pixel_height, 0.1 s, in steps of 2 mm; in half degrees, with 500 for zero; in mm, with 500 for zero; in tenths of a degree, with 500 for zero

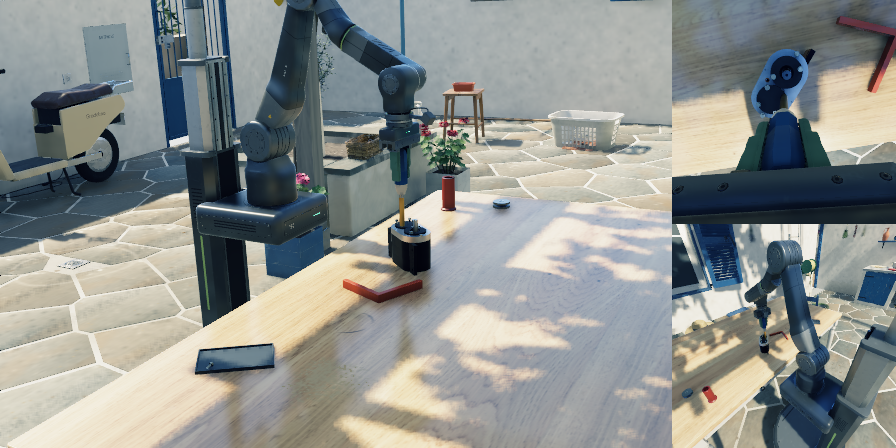R 136 451 1874, 1 100 0, -61 0 -80, 30. Base. Camera 1441, -1 29 96, 100 5 0

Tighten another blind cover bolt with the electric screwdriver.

R400175493500500500490 B500500500
